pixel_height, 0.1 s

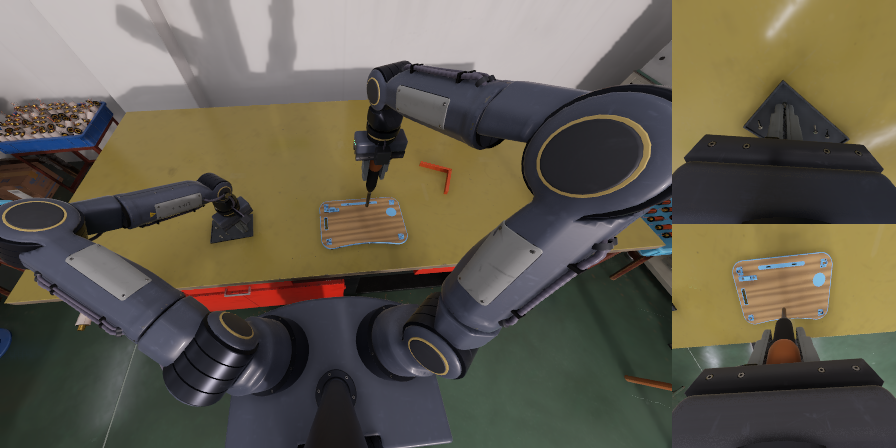R 98 441 414, 0 100 0, 100 0 9, 34. L -333 703 400, 0 100 0, -68 0 -74, 2. Base. Camera 718, 0 86 51, 100 0 0

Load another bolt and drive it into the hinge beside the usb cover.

R372173278500500500490 L243228013500500500498
